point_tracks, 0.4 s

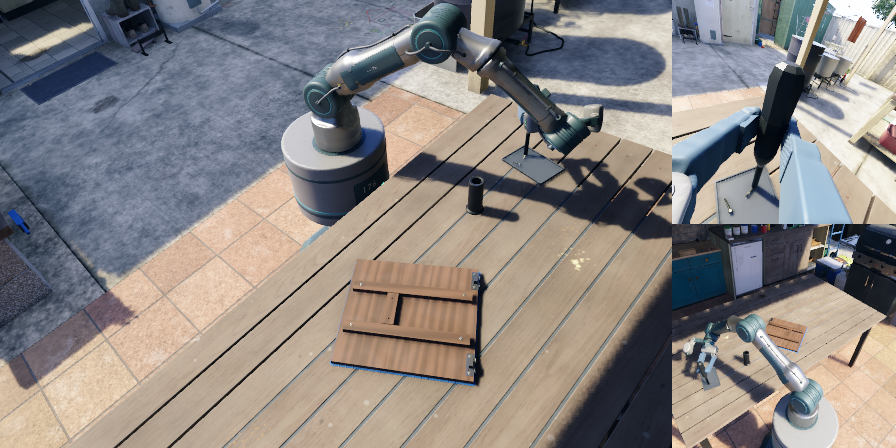R 555 -320 1370, 8 -44 89, 99 -9 -13, 29. Base. Camera 1770, -15 -68 -72
0: (548.8, 118.6, 1.263)
1: (526.2, 108.6, 1.373)
2: (544.6, 106.5, 1.367)
base: (0.000, 0.000, 0.000)

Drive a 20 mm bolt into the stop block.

0: (550.1, 120.4, 1.258)
1: (532.8, 109.6, 1.367)
2: (540.3, 108.8, 1.364)
